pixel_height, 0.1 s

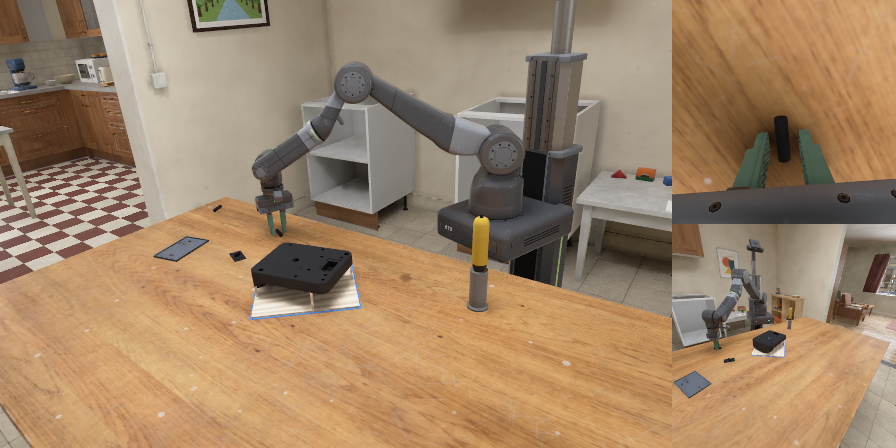R -236 612 1391, 0 100 -1, -92 0 -40, 28. Base. Camera 630, -3 40 92, 100 8 0

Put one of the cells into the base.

R277229016500500500500 B500500500
